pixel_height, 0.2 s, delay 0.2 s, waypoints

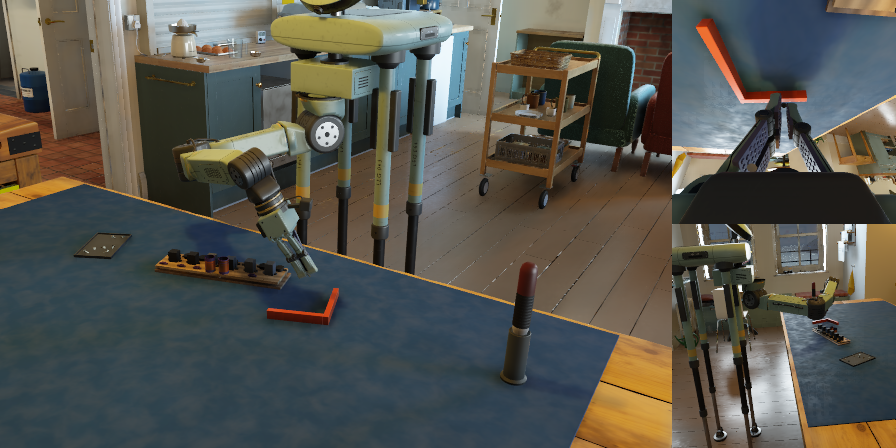R -50 618 1297, 49 87 -8, 19 -2 98, 6. Base. Camera 707, 1 37 93, 100 -2 0

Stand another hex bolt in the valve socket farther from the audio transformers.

R293247090514502568498 B500500500
